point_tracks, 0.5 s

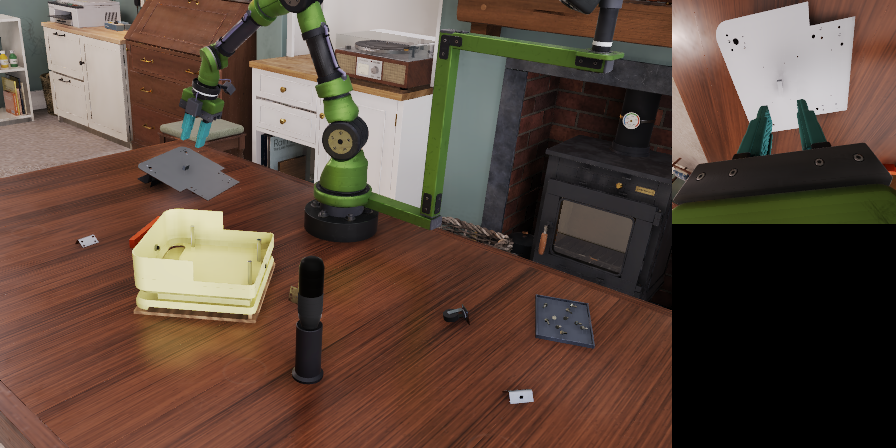R -363 -217 1635, -33 81 48, 87 46 -19, 34. Camera 1362, 5 -92 -40
0: (203.2, 94.5, 1.578)
1: (183.4, 132.7, 1.640)
2: (201.0, 142.1, 1.630)

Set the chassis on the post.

0: (203.2, 101.9, 1.599)
1: (183.3, 139.0, 1.662)
2: (200.5, 148.6, 1.652)
